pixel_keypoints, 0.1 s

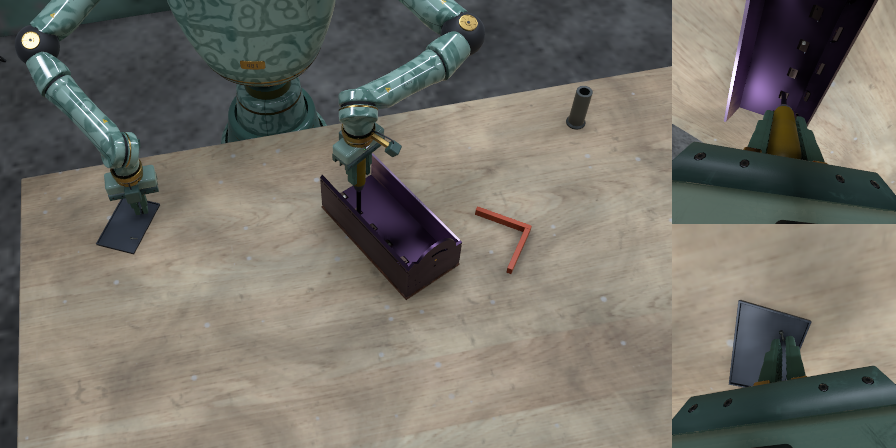R -457 -37 2008, 3 59 81, 98 -20 10, 7. L 50 -110 1873, 3 59 81, -72 57 -39, 30. Base. Camera 1621, -3 -58 -81

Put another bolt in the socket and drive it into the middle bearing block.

R295431504299481503313476503 L521371502519429505526422499
